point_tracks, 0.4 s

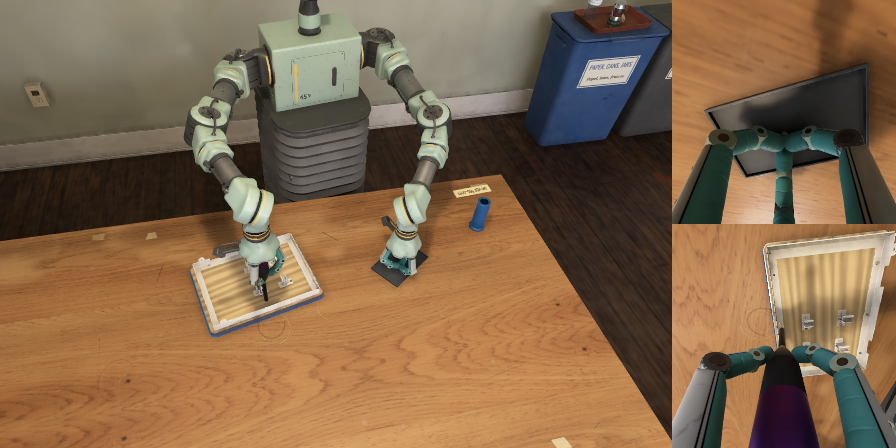R -178 119 1252, -3 66 75, 20 -74 65, 24, tips 0 -22 145, 17 8 144, -17 8 144. L 183 125 1482, -2 68 73, 49 -63 60, 1, tips 0 9 131, 7 -4 131, -7 -4 130. Base. Camera 1165, 2 -68 -73
0: (257.2, 240.9, 1.162)
1: (258.8, 279.3, 1.238)
2: (264.1, 264.9, 1.266)
3: (0.000, -0.022, 0.145)
4: (0.017, 0.008, 0.144)
5: (-0.017, 0.008, 0.144)
10: (403.7, 239.1, 1.394)
11: (400.3, 264.2, 1.488)
12: (397.3, 269.2, 1.475)
13: (0.000, 0.009, 0.131)
14: (0.007, -0.004, 0.131)
15: (-0.007, -0.004, 0.130)
base: (0.000, 0.000, 0.000)

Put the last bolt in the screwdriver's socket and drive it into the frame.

0: (257.3, 240.6, 1.161)
1: (259.8, 276.6, 1.242)
2: (263.3, 267.1, 1.261)
3: (0.002, 0.003, 0.130)
4: (-0.015, -0.013, 0.116)
5: (0.005, -0.005, 0.129)
10: (405.0, 233.0, 1.377)
11: (401.5, 258.9, 1.471)
12: (398.6, 263.6, 1.459)
13: (0.000, 0.007, 0.131)
14: (0.005, -0.003, 0.130)
15: (-0.005, -0.003, 0.130)
